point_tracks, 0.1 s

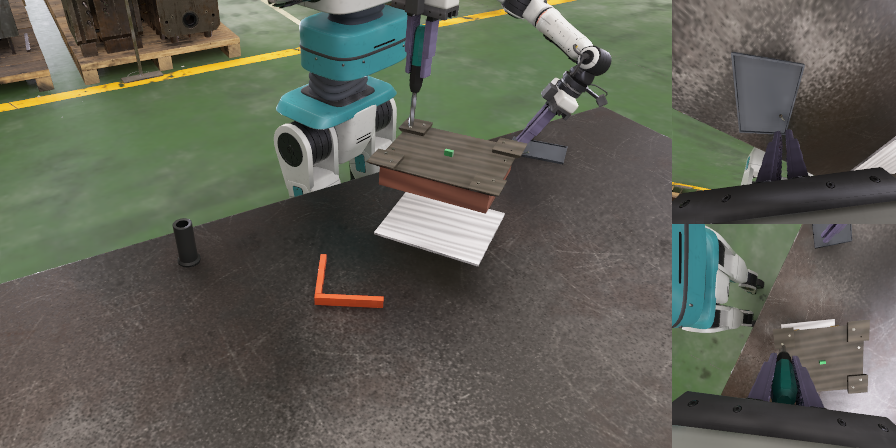R 172 -326 1238, -2 81 59, 74 40 -54, 27. L 502 -226 1584, -50 67 56, -11 58 -80, 8. Base. Camera 802, 0 -81 -59
0: (423.0, 9.4, 1.168)
1: (408.1, 64.9, 1.251)
2: (426.3, 70.7, 1.226)
10: (553.5, 103.9, 1.518)
11: (522.8, 141.2, 1.573)
12: (521.4, 136.3, 1.595)
base: (0.000, 0.000, 0.000)

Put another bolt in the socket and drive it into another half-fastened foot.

0: (423.7, 9.0, 1.168)
1: (412.9, 66.7, 1.241)
2: (422.3, 68.0, 1.236)
10: (553.5, 104.0, 1.518)
11: (522.8, 141.3, 1.573)
12: (521.3, 136.3, 1.596)
